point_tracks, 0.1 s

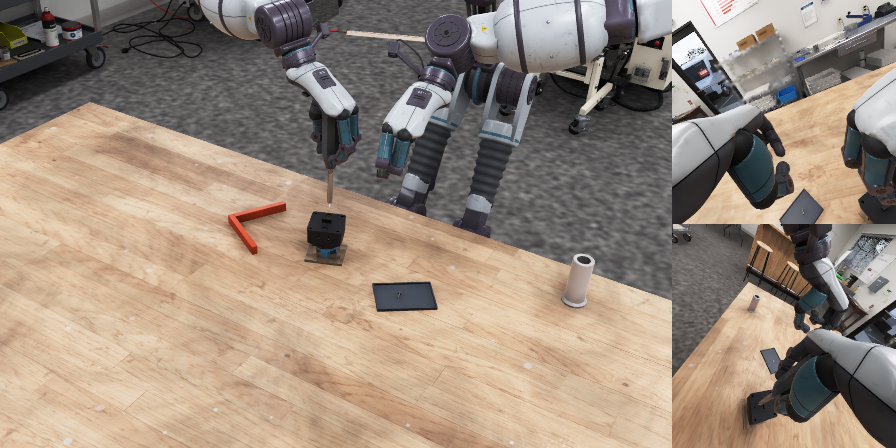R -9 -141 1476, -4 83 56, 69 43 -58, 25, tips 22 33 153, 35 78 154, 8 78 154. L 93 -86 1360, -22 86 46, 34 -37 86, 2, tips 24 -42 133, 27 -74 136, 9 -54 93. Base. Camera 1699, 3 -83 -56
0: (332.7, 90.9, 1.408)
1: (322.3, 144.5, 1.489)
2: (338.5, 153.4, 1.463)
3: (0.022, 0.033, 0.153)
4: (0.035, 0.078, 0.154)
5: (0.008, 0.078, 0.154)
10: (406.0, 110.8, 1.305)
11: (389.6, 172.1, 1.369)
12: (386.1, 176.1, 1.350)
13: (0.024, -0.042, 0.133)
14: (0.027, -0.074, 0.136)
15: (0.009, -0.054, 0.093)
base: (0.000, 0.000, 0.000)

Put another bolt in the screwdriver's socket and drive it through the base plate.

0: (332.8, 90.1, 1.408)
1: (325.0, 145.3, 1.484)
2: (335.9, 151.3, 1.466)
3: (0.025, 0.065, 0.143)
4: (0.032, 0.061, 0.148)
5: (0.007, 0.063, 0.147)
10: (406.1, 110.6, 1.305)
11: (389.7, 172.0, 1.369)
12: (386.2, 175.9, 1.351)
13: (0.024, -0.043, 0.133)
